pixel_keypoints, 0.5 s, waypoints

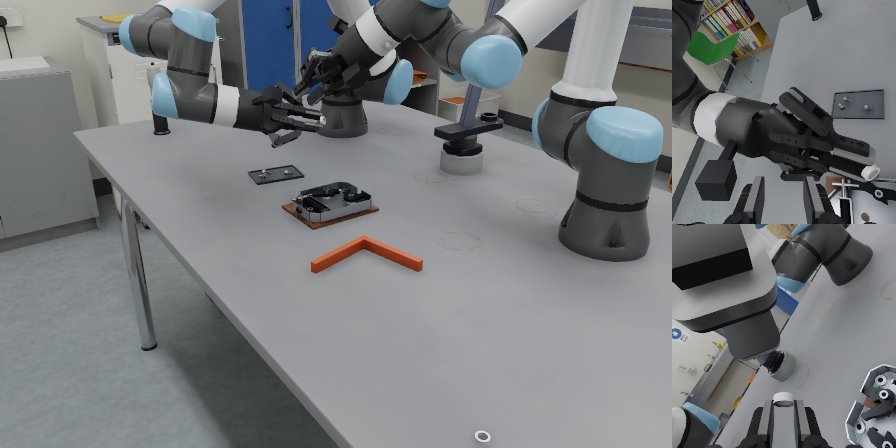R -53 -205 1162, 93 10 36, -2 98 -22, 15. L -46 -244 1077, -70 47 53, 66 17 73, 31. Camera 498, -1 -90 -44

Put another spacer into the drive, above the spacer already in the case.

R391347491452328471454346469 L520242502482309502463296502
